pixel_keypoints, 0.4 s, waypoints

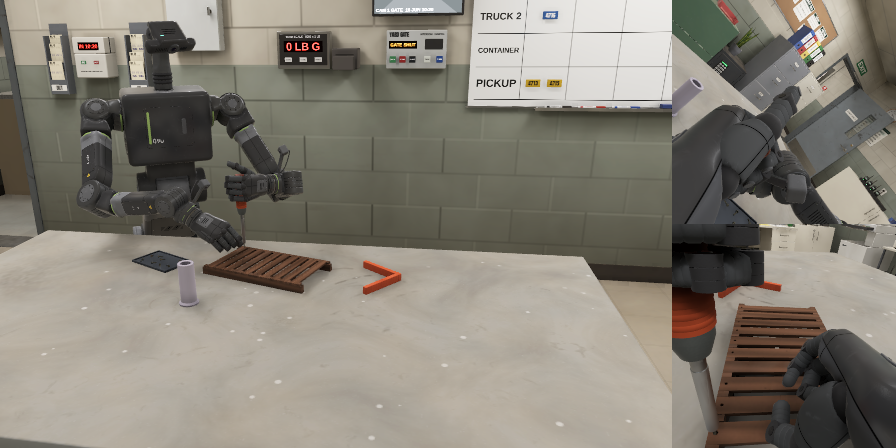R -280 67 1639, 53 70 48, 65 2 -76, 6, tips 17 32 106, 18 62 108, 7 43 74, -10 40 66, -21 39 60. L -333 -127 1655, -100 -7 3, 5 -23 97, 0, tips 67 -94 80, 22 -44 75, 5 -39 71, -11 -37 69, -29 -46 74. Base. Camera 618, -1 -95 -31

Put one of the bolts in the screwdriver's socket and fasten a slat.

R374489500t500500500i500500500m500500500r500500500l500500500 L425436501384431501383433501t497499500i500499495m500498496r500499497l500500499 B500500500
